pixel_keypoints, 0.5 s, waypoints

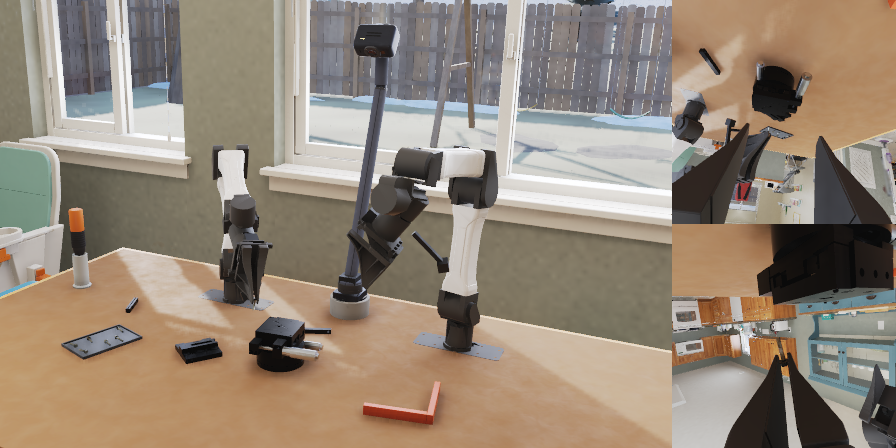R -175 160 1543, 29 56 -77, 93 2 36, 8. L 72 108 1430, -59 70 39, -30 25 -92, 64. Camera 728, 2 -96 -28

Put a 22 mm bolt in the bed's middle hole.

R422581500437624499445621498
